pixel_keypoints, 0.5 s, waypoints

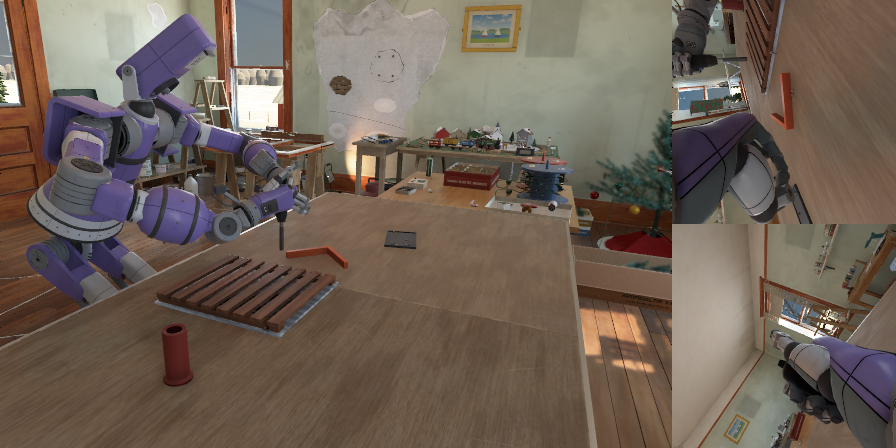R -128 -119 1170, 12 -58 81, 98 -3 -17, 0, tips 66 95 79, 21 34 77, 5 29 64, -11 28 60. L -81 -40 1466, 80 52 29, -6 -40 91, 0, tips 18 -40 106, 19 -52 108, 7 -45 63, -10 -43 56. Base. Camera 1237, 2 -96 -29

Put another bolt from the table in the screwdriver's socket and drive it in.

R437465500444428500452427500t497501500i500500496m500502497r500501498 L437448532471470515469475516t502484490i503515489m500500500r500501501 B500500500
